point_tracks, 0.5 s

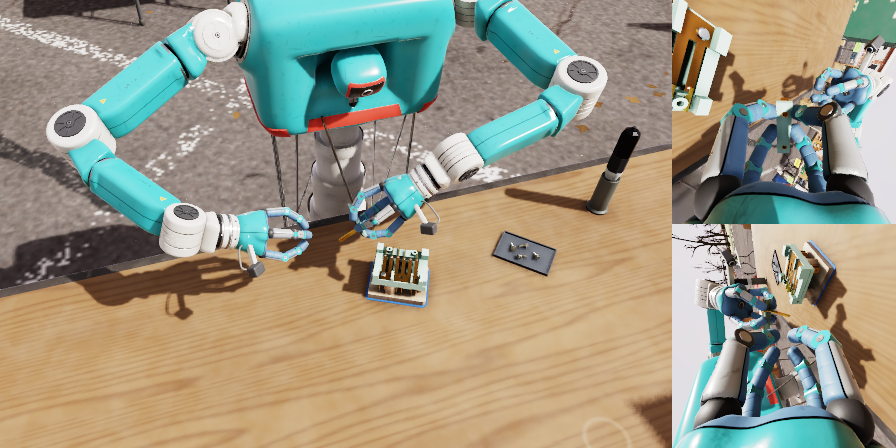R -62 20 1052, 89 5 46, -46 2 89, 17, tips 0 -15 123, 15 0 123, 0 15 123, -15 0 123. L 45 0 1084, -80 55 24, -8 29 -95, 20, tips 0 17 121, 17 0 121, 0 -17 122, -16 0 122. Base. Camera 922, 1 -69 -72
0: (236.6, 231.3, 0.997)
1: (304.9, 234.1, 1.035)
2: (296.4, 234.1, 1.069)
3: (0.000, -0.015, 0.123)
4: (0.015, 0.000, 0.123)
5: (0.000, 0.015, 0.123)
6: (-0.015, 0.000, 0.123)
10: (413.2, 187.0, 1.056)
11: (358.9, 226.3, 1.065)
12: (359.8, 219.9, 1.103)
13: (0.000, 0.017, 0.121)
14: (0.017, 0.000, 0.121)
15: (0.000, -0.017, 0.122)
16: (-0.016, 0.000, 0.122)
base: (0.000, 0.000, 0.000)

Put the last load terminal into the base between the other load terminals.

0: (234.9, 231.2, 0.995)
1: (303.4, 233.9, 1.034)
2: (294.9, 233.9, 1.067)
4: (0.015, 0.000, 0.124)
5: (0.000, 0.016, 0.123)
6: (-0.016, 0.000, 0.123)
10: (410.5, 173.1, 1.016)
11: (382.6, 227.1, 1.076)
12: (378.8, 217.8, 1.094)
13: (0.000, 0.007, 0.116)
14: (0.003, 0.001, 0.114)
15: (-0.002, -0.001, 0.114)
16: (-0.001, 0.001, 0.114)
